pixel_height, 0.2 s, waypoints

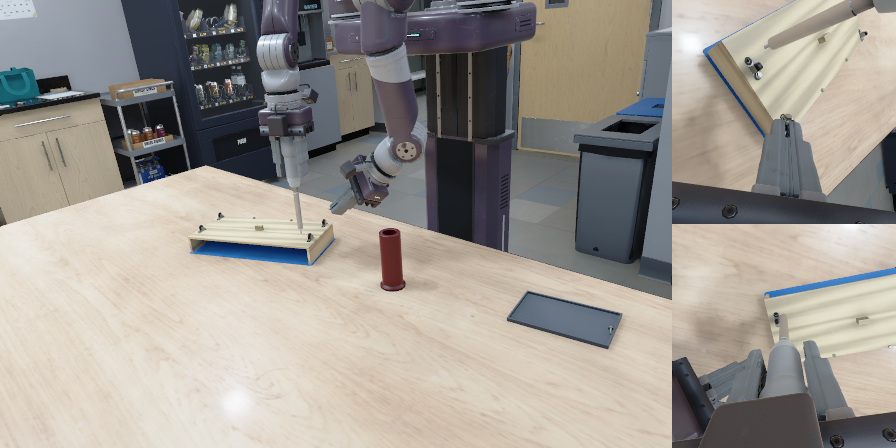R -117 285 982, -1 100 -2, -93 -1 38, 36. L -34 390 1017, -66 67 35, -21 -61 76, 2. Base. Camera 487, -4 39 92, 99 10 0

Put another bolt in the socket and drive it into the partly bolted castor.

R292168203500500500464 L337208097520477489498 B500500500
